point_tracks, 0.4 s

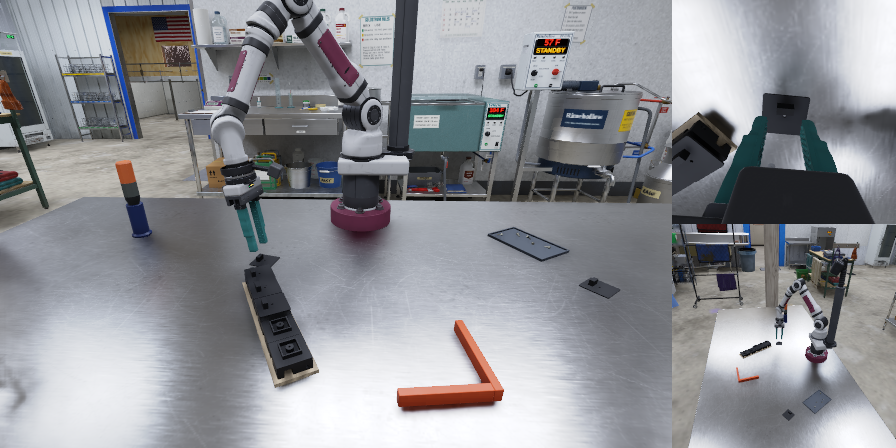R -171 39 738, 16 92 35, 32 -38 87, 31. Camera 1137, -1 -92 -40
0: (242.8, 188.4, 0.696)
1: (250.7, 246.0, 0.716)
2: (262.6, 236.0, 0.760)

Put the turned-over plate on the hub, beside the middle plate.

0: (243.0, 193.2, 0.702)
1: (250.8, 250.2, 0.722)
2: (262.7, 240.1, 0.765)
